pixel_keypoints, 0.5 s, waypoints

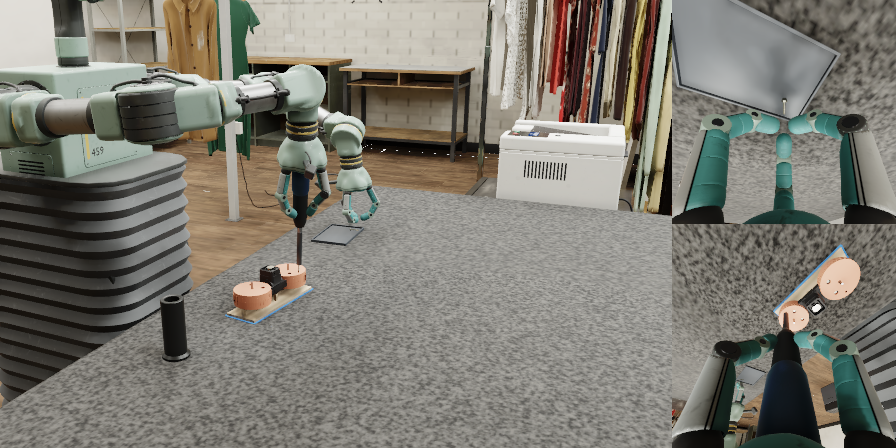R -68 -32 1310, -3 88 47, -95 -17 26, 22, tips 0 -17 146, 19 11 146, -16 10 146. L 60 -9 1801, 12 95 29, -51 -19 84, 13, tips 0 14 132, 13 -7 133, -12 -7 133. Base. Camera 555, 0 -96 -30

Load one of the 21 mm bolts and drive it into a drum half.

R463384518470473511457470509t503521488i466482476m530484476 L516430500517492502525496498t500500500i500500500m500500500 B500500500
